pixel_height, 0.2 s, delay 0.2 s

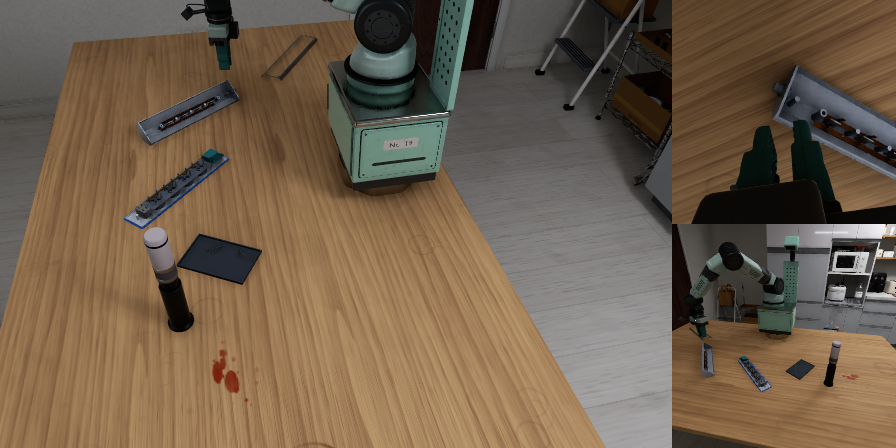R -296 750 1407, 0 100 0, -3 0 -100, 16. Camera 859, 1 70 72, 100 -2 0

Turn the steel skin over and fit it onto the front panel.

R251057089501523500500
